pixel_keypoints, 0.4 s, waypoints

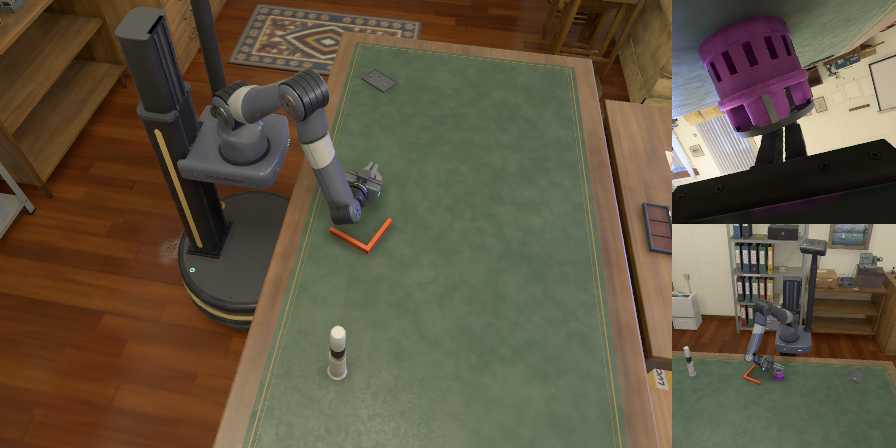R 109 -167 1521, 38 -60 70, -91 -37 17, 6. Base. Camera 1205, 0 -59 -80

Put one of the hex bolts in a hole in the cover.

R521449501538417501532415500 B500500500
